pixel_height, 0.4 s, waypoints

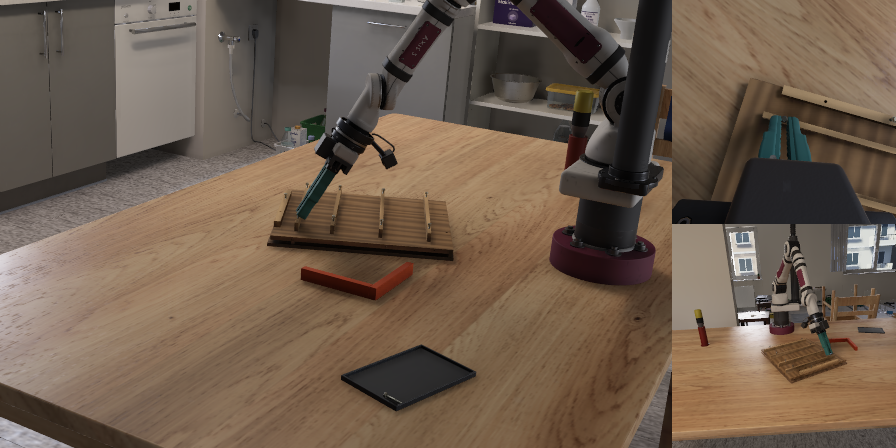R -23 516 1567, -48 87 -5, -13 -1 99, 6. Camera 567, 2 32 95, 100 -6 0

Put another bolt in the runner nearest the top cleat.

R303210048499500500494
